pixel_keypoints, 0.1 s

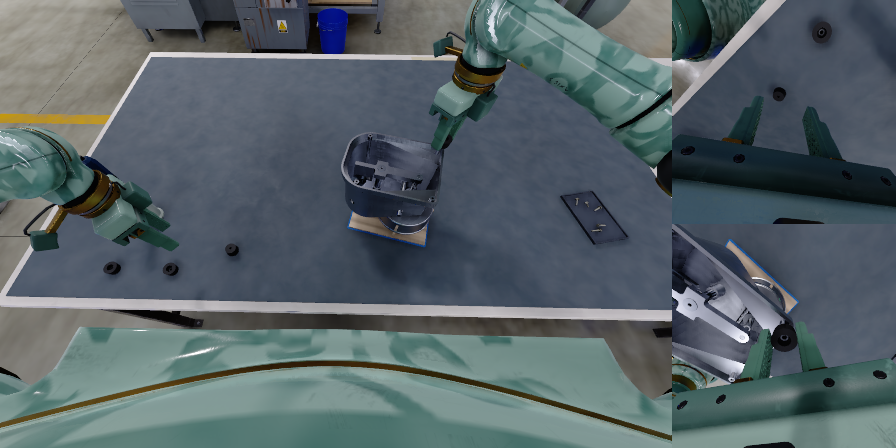R 217 -172 515, 0 47 88, 78 -56 29, 28. L -327 20 490, 23 46 86, -61 -62 49, 48. Base. Head 1 62. Camera 1354, 0 -46 -89

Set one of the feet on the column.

R634286500603375508609368492 L263491543314516534322553544
